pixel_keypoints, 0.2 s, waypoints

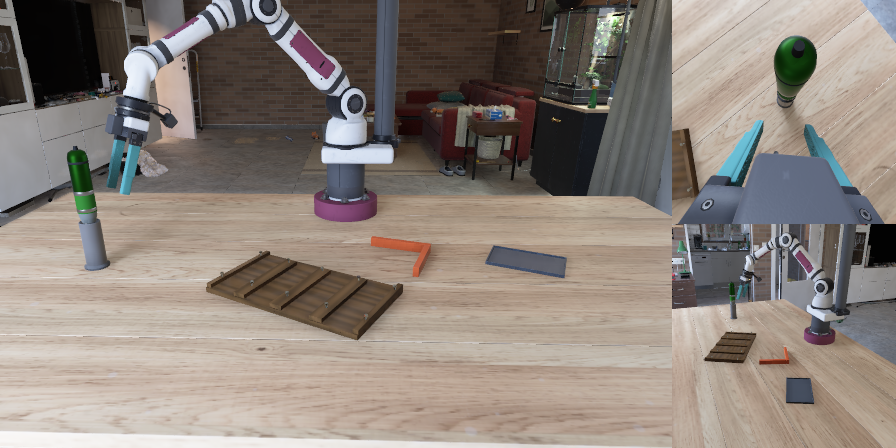R -438 -78 961, -24 97 10, -70 -24 68, 60. Camera 410, 0 -94 -34

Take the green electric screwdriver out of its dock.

R293355498289447497274436498
